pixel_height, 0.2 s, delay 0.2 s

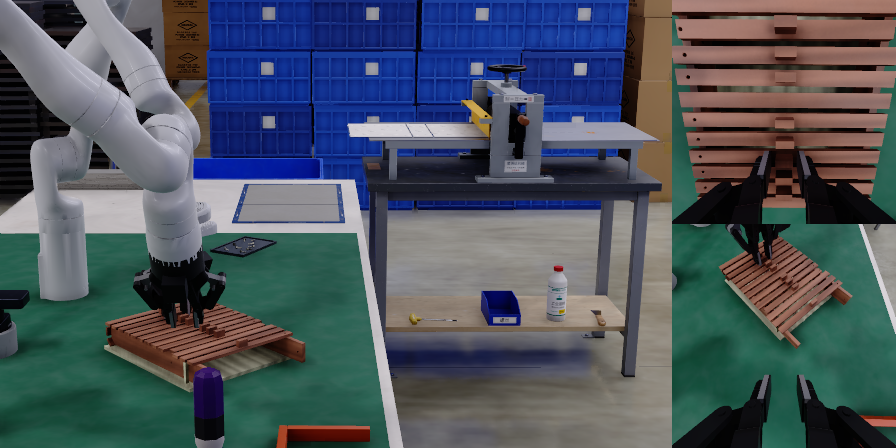R -223 497 1439, -1 86 50, 100 0 2, 28. L -286 593 1762, 0 100 0, -72 0 -69, 28. Camera 669, 0 24 97, 100 0 0

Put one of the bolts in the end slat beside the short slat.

R183312171 L180281107500490500500
